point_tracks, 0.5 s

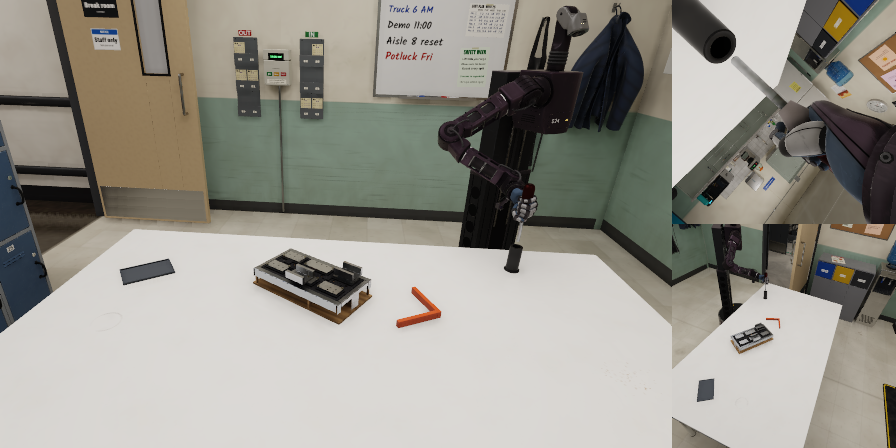R 552 -25 1231, -64 40 -66, 76 41 -50, 0, tips 30 53 86, 16 29 60, 5 27 60, -7 24 57, -18 24 54. Base. Camera 671, 2 -91 -41
0: (529.8, 200.5, 1.310)
1: (513.7, 213.4, 1.236)
2: (520.2, 216.0, 1.226)
3: (0.030, 0.053, 0.086)
4: (0.016, 0.029, 0.060)
5: (0.005, 0.027, 0.060)
6: (-0.007, 0.024, 0.057)
7: (-0.018, 0.024, 0.054)
base: (0.000, 0.000, 0.000)

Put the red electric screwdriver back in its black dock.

0: (527.9, 207.9, 1.319)
1: (511.7, 221.4, 1.245)
2: (518.1, 224.1, 1.235)
3: (0.029, 0.055, 0.085)
4: (0.018, 0.038, 0.045)
5: (0.004, 0.038, 0.050)
6: (-0.008, 0.035, 0.045)
7: (-0.019, 0.034, 0.038)
